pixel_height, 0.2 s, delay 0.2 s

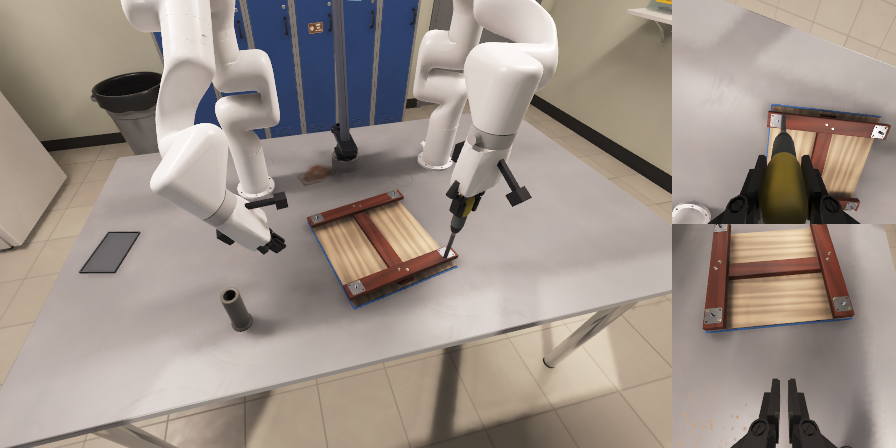R -154 531 473, 51 84 17, 31 1 -95, 8. L 270 439 498, -1 100 -1, -86 -1 -50, 34. Camera 658, -1 71 71, 100 2 0

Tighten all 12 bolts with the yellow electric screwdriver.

R273241127500500500501 L464204211500500500466
